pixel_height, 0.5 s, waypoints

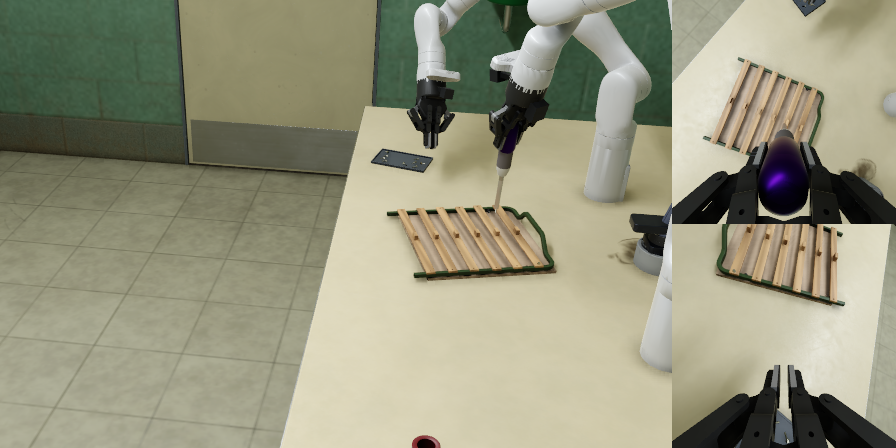R 261 771 1863, 0 82 -57, -94 -20 -29, 8. L 371 613 1506, -9 94 31, 86 -8 50, 36. Camera 884, 1 48 88, 100 -3 0

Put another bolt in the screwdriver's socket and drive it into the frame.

R414135104529474517501 L530168239485500501464
